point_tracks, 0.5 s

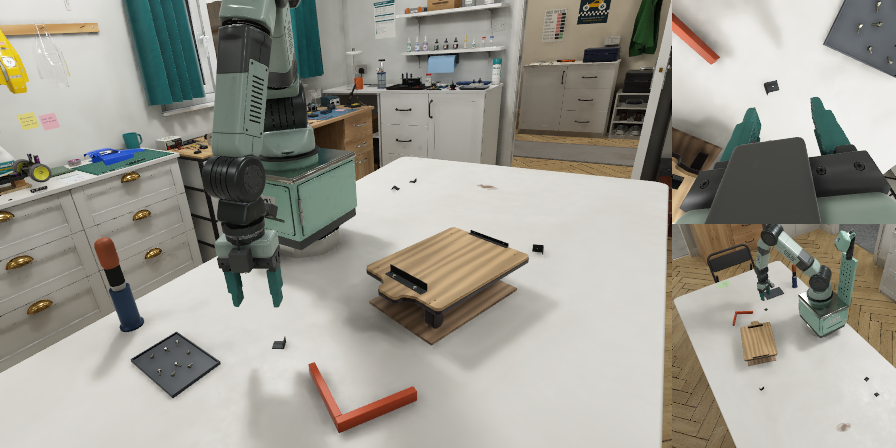R -139 130 724, 8 90 42, -99 1 16, 62. Camera 517, -8 -91 -41
0: (245.0, 236.1, 0.674)
1: (279.0, 296.5, 0.718)
2: (234.6, 295.9, 0.731)

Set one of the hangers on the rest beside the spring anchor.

0: (255.8, 244.6, 0.676)
1: (289.1, 304.3, 0.720)
2: (244.4, 304.3, 0.731)
